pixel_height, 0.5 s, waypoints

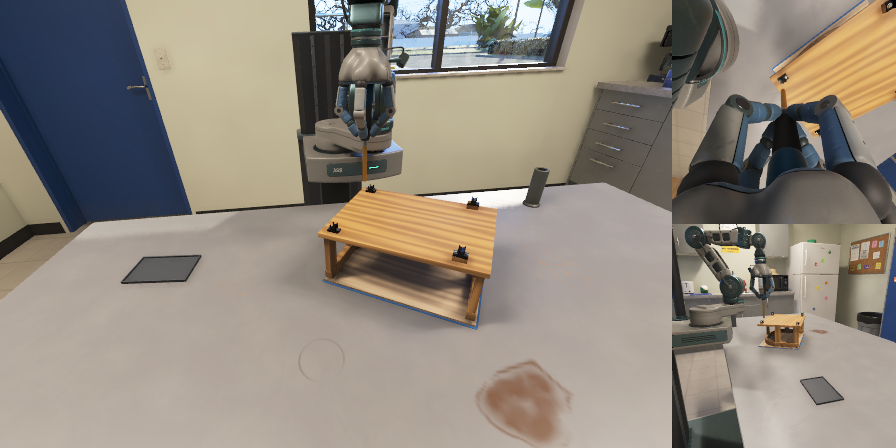R 58 163 686, -1 100 -3, -28 -4 -96, 17, tips 0 -18 155, 17 0 155, 0 18 155, -17 0 155. Base. Camera 448, -2 51 86, 100 4 0

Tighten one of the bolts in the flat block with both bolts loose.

R366131278500500500485t501520488i469496478m504469477r530496478 B500500500
